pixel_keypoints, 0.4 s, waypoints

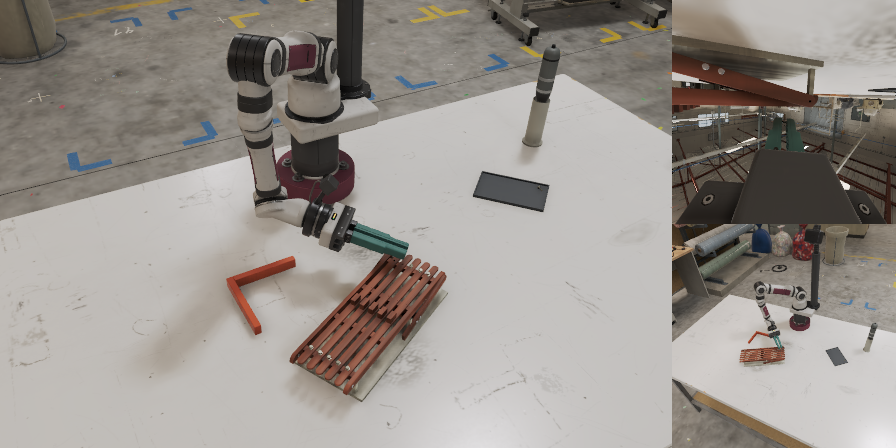R 112 45 1132, 94 34 -8, 30 -64 71, 6. Camera 827, 0 -78 -63

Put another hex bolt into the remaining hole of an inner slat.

R499505502561545504563534500
